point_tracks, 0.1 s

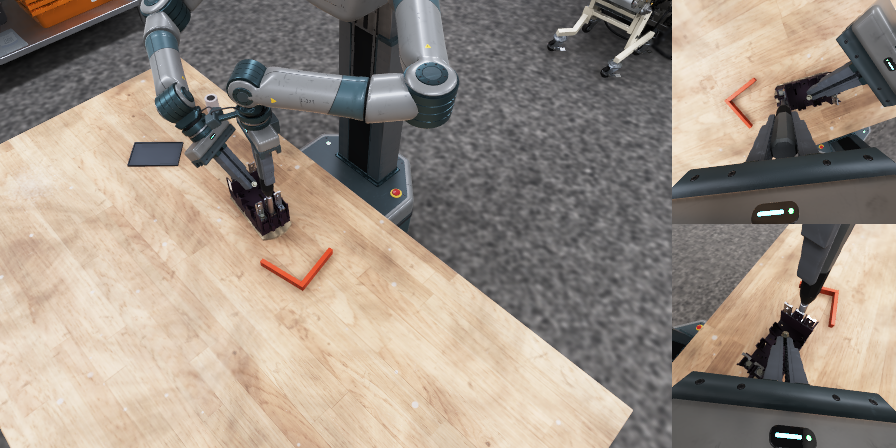R -224 -106 1270, 56 66 50, -43 75 -50, 5. L -163 -116 1156, 1 58 81, -49 -71 51, 29. Base. Camera 1083, 0 -59 -81
0: (215.3, 147.0, 1.210)
1: (249.9, 178.2, 1.276)
2: (244.8, 185.1, 1.264)
10: (257.8, 135.6, 1.058)
11: (260.5, 166.3, 1.169)
12: (269.3, 180.1, 1.143)
base: (0.000, 0.000, 0.000)

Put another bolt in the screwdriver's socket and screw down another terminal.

0: (225.6, 160.8, 1.234)
1: (258.5, 191.6, 1.299)
2: (254.7, 197.1, 1.288)
10: (258.1, 138.2, 1.064)
11: (263.4, 172.5, 1.167)
12: (267.0, 178.2, 1.156)
